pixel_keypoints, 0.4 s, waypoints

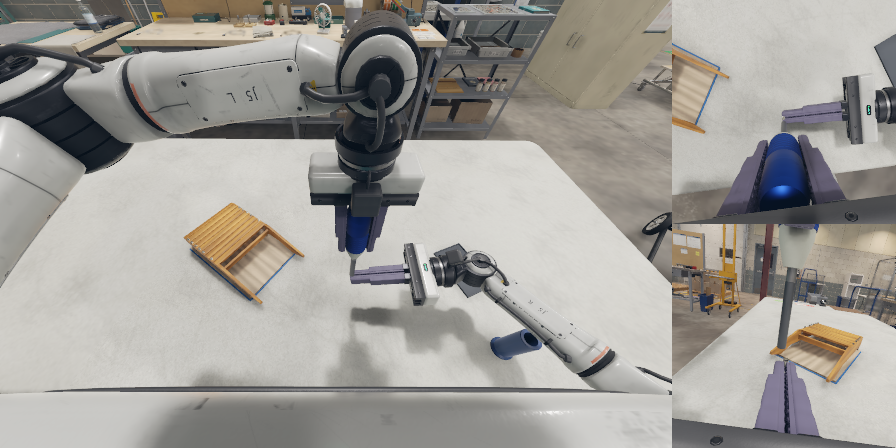R 45 122 516, -98 10 15, 1 -79 62, 2. L 34 32 385, 0 61 79, 100 1 -1, 37. Base. Head 0 52. Camera 596, 0 -62 -79

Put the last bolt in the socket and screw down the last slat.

R571571501519582505518573497 L524451538524524529512524528 B500500500 E500501
